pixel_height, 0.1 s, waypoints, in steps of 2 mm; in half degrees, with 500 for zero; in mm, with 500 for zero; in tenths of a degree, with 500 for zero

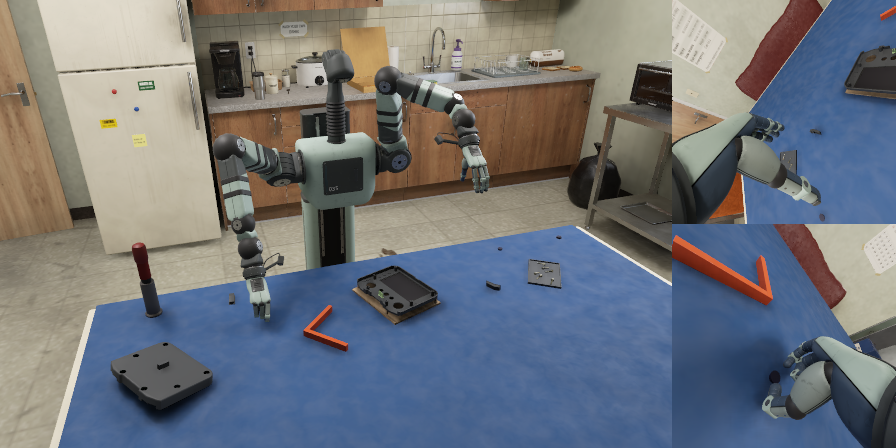R -223 847 1128, 2 100 -5, 26 -5 -96, 16, tips 14 19 91, 14 60 91, 6 37 62, -8 34 55. L 401 579 1426, 0 100 0, -27 0 96, 81, tips 13 10 103, 18 -89 104, 3 -89 105, -11 -90 102. Base. Camera 1615, -1 44 90, 100 3 0

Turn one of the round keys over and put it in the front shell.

R265319380499500502499t500500500i500500500m500500500r500500499 L469183518500500500500
